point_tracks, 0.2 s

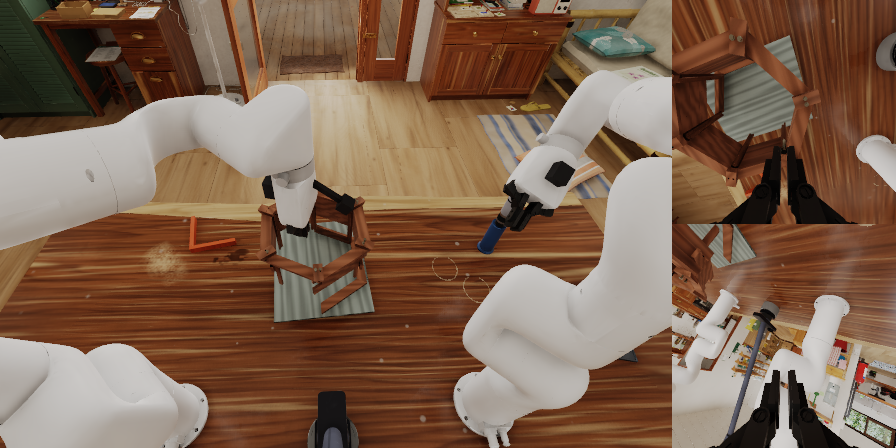R 371 -12 666, -53 85 -2, 84 53 7, 8. L -72 2 663, 1 64 77, -22 75 -62, 6. Camera 804, 0 -64 -77
0: (547.6, 167.7, 0.669)
1: (511.5, 213.5, 0.665)
2: (522.5, 220.9, 0.667)
10: (293.2, 180.2, 0.571)
11: (297.6, 228.9, 0.655)
12: (301.2, 219.2, 0.671)

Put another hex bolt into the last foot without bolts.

0: (567.4, 169.8, 0.656)
1: (533.7, 219.8, 0.655)
2: (544.2, 226.2, 0.662)
10: (267.4, 182.0, 0.587)
11: (274.0, 228.0, 0.673)
12: (278.8, 221.1, 0.685)
